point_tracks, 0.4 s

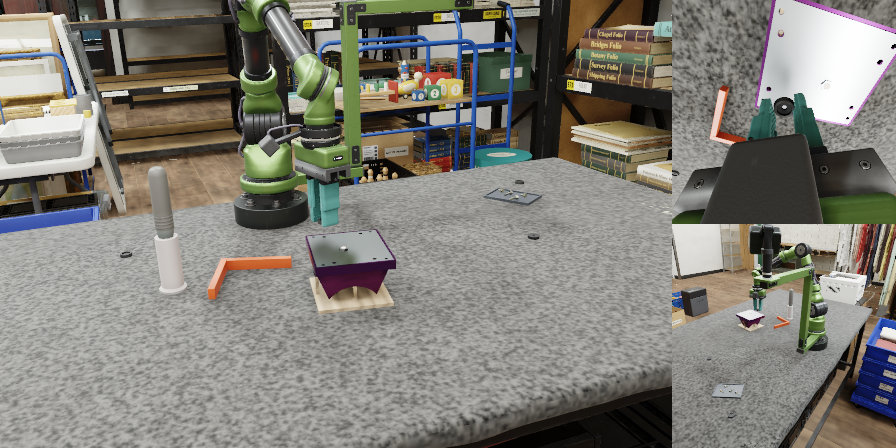R -19 -14 1045, 4 94 34, 56 26 -79, 23. Camera 467, -4 -94 -34
0: (319.8, 144.4, 1.005)
1: (316.5, 211.7, 1.062)
2: (330.5, 218.1, 1.028)

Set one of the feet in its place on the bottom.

0: (353.8, 141.3, 1.031)
1: (349.4, 207.4, 1.087)
2: (363.2, 213.1, 1.055)
